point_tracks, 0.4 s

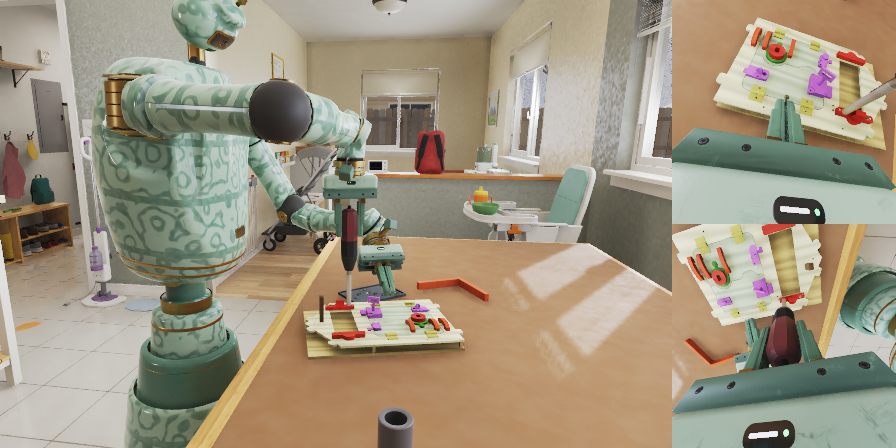R 29 15 951, 0 98 21, -99 3 -12, 34. L 124 154 1030, 15 72 -67, -98 3 -19, 2. Base. Camera 410, 0 -98 -20
0: (348.6, 174.2, 0.926)
1: (360.7, 229.4, 0.954)
2: (335.9, 230.1, 0.947)
10: (376.9, 249.5, 1.110)
11: (383.5, 289.0, 1.028)
12: (392.4, 288.4, 1.032)
base: (0.000, 0.000, 0.000)

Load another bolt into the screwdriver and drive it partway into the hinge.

0: (348.6, 176.3, 0.926)
1: (358.4, 231.5, 0.953)
2: (338.2, 232.1, 0.948)
10: (377.3, 255.5, 1.109)
11: (384.3, 295.6, 1.026)
12: (392.5, 295.0, 1.030)
